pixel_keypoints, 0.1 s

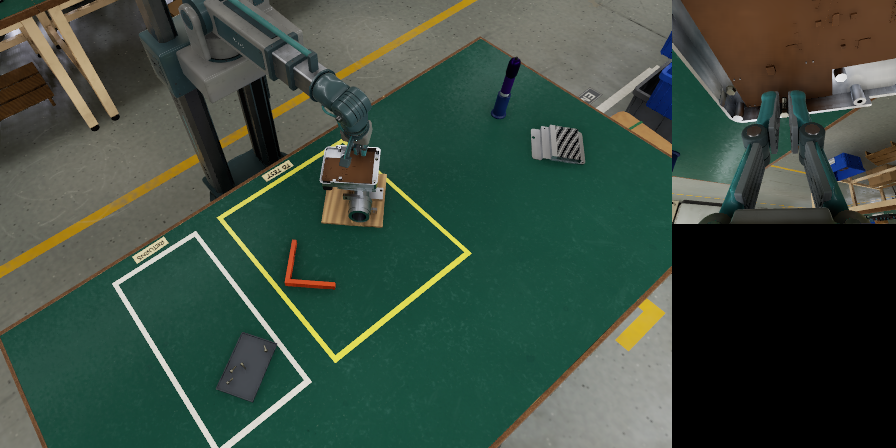R 67 -204 1367, 14 29 95, -95 -22 20, 7. Base. Camera 1185, -5 -55 -84

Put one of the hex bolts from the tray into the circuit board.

R519358501527389502519387501 B500500500
